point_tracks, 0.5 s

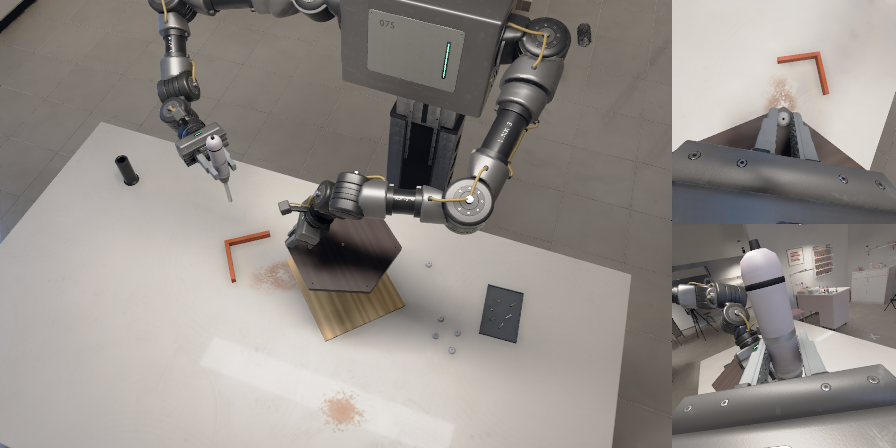R -254 -124 1298, 60 66 -46, -80 51 -32, 34. L -108 36 1413, -50 42 76, 14 -82 55, 17. Base. Camera 1402, -3 -56 -83
0: (196.3, 137.0, 1.353)
1: (232.5, 162.6, 1.307)
2: (211.8, 173.9, 1.289)
10: (314.3, 216.4, 1.322)
11: (292.6, 231.3, 1.423)
12: (289.8, 243.8, 1.403)
base: (0.000, 0.000, 0.000)

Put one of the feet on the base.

0: (196.1, 136.8, 1.353)
1: (226.0, 165.9, 1.301)
2: (218.4, 170.1, 1.294)
10: (314.6, 216.3, 1.322)
11: (293.2, 229.4, 1.426)
12: (289.5, 245.6, 1.399)
